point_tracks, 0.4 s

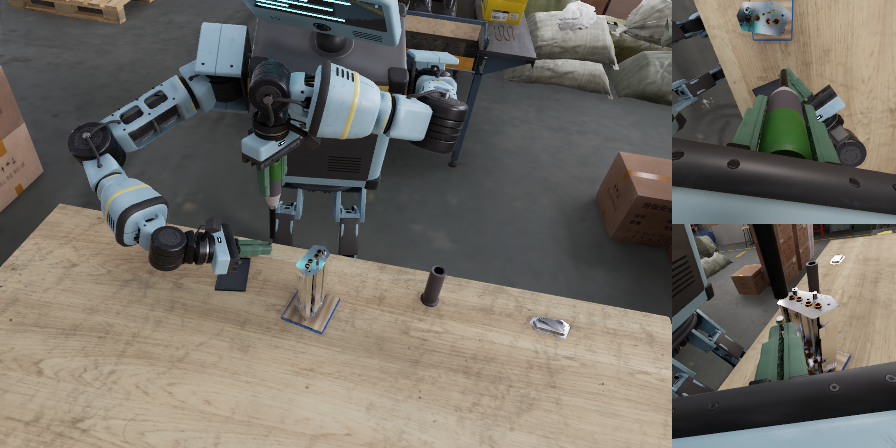R -156 53 1117, 89 1 45, 33 66 -68, 3. L -126 -78 994, -8 74 67, -58 52 -63, 36. Base. Camera 1007, 8 -74 -67
0: (210.0, 247.4, 1.062)
1: (263.2, 243.5, 1.124)
2: (265.6, 250.5, 1.109)
10: (270.4, 131.0, 0.914)
11: (261.6, 190.0, 0.977)
12: (280.2, 176.8, 1.012)
base: (0.000, 0.000, 0.000)

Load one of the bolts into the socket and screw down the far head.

0: (209.9, 247.4, 1.063)
1: (263.3, 243.9, 1.123)
2: (265.4, 250.1, 1.110)
10: (268.3, 134.9, 0.924)
11: (262.4, 192.5, 0.989)
12: (275.6, 180.4, 1.020)
